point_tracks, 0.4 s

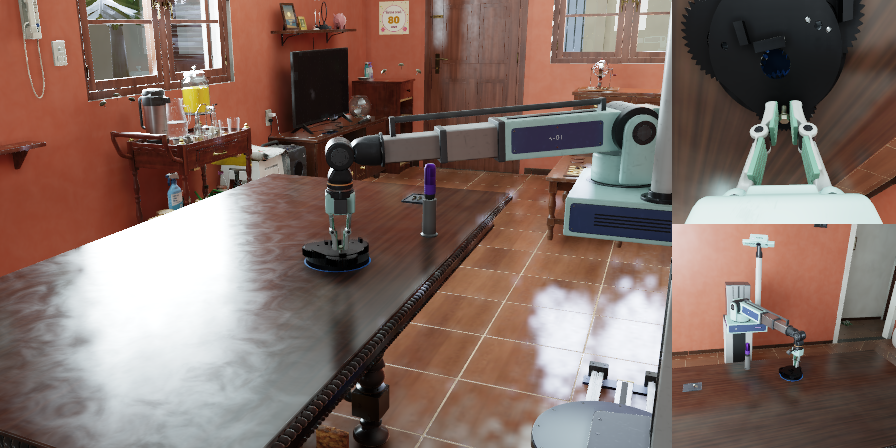R 11 47 1682, 1 95 32, 100 -2 2, 13. Base. Camera 578, -2 -96 -28
0: (339.0, 195.9, 1.643)
1: (332.9, 242.2, 1.682)
2: (346.2, 241.9, 1.682)
base: (0.000, 0.000, 0.000)

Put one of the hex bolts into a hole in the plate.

0: (338.8, 197.0, 1.650)
1: (335.7, 243.9, 1.682)
2: (343.8, 243.7, 1.683)
